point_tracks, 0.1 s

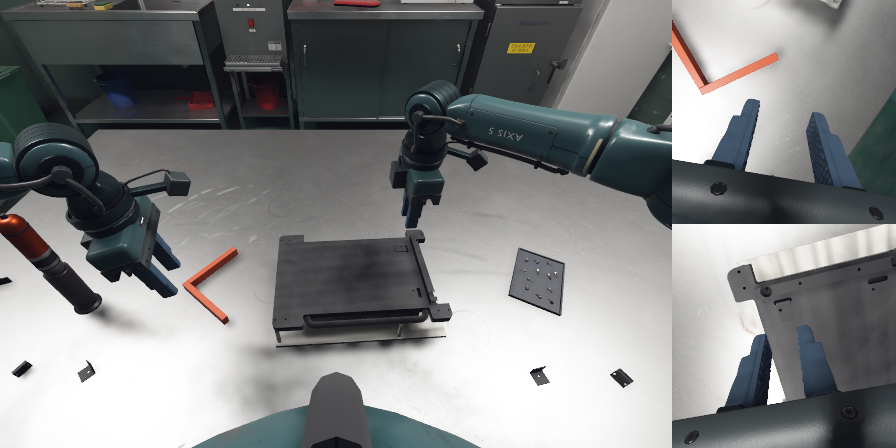R 137 -15 601, 0 72 70, 6 70 -71, 23. L -247 76 476, 17 68 71, 25 67 -70, 40. Base. Head 0 44. Camera 1327, 0 -72 -69
0: (420.3, 160.1, 0.517)
1: (406.1, 207.3, 0.616)
2: (411.2, 223.0, 0.585)
10: (114.1, 218.7, 0.390)
11: (165.4, 291.4, 0.455)
12: (169.8, 259.3, 0.497)
base: (0.000, 0.000, 0.000)
head: (0.001, 0.767)

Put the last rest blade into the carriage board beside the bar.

0: (420.3, 160.3, 0.517)
1: (406.0, 207.5, 0.616)
2: (411.2, 223.2, 0.586)
10: (114.2, 218.8, 0.390)
11: (165.5, 291.4, 0.455)
12: (169.9, 259.3, 0.497)
base: (0.000, 0.002, 0.000)
